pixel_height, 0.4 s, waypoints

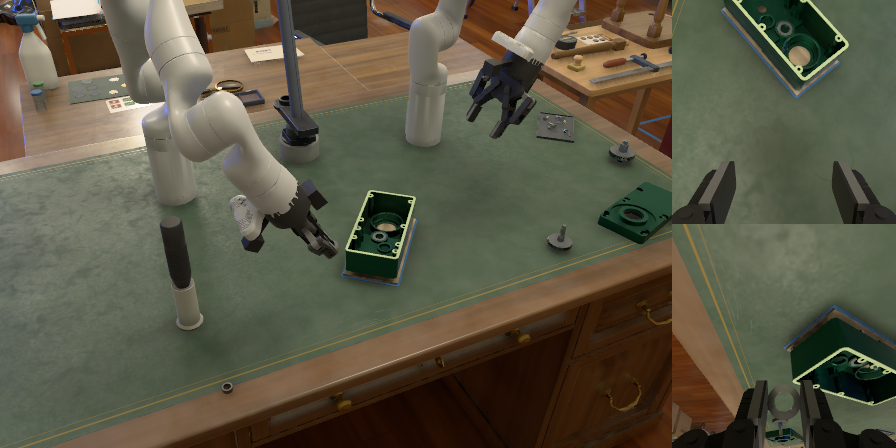R -21 665 830, 48 84 25, -37 -7 93, 21. L 304 598 1139, -45 87 -19, -56 -11 82, 62. Camera 829, 0 60 80, 100 0 0

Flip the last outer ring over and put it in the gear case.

R357208182509499471479 L476123233517458539491
